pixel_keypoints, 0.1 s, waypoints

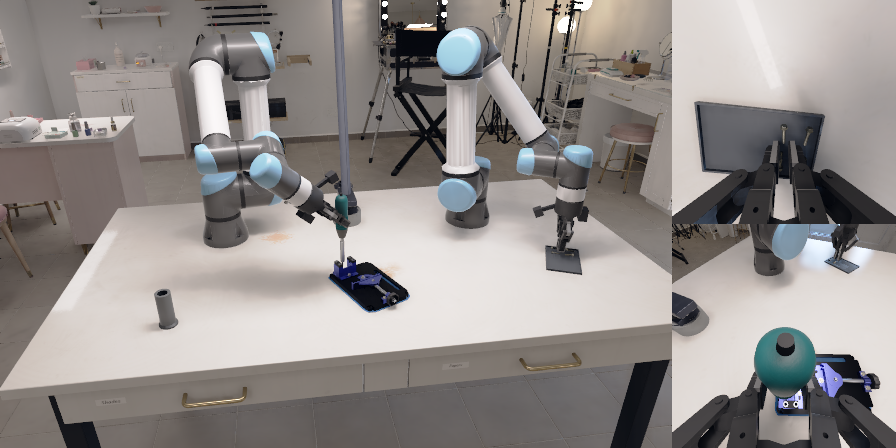R 8 -14 1399, 65 42 64, 53 36 -77, 35. L 683 58 1542, 2 90 44, 22 -43 87, 10. Camera 785, -3 -90 -44

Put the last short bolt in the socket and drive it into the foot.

R472461500498487498506495503 L731473500722522503724531498
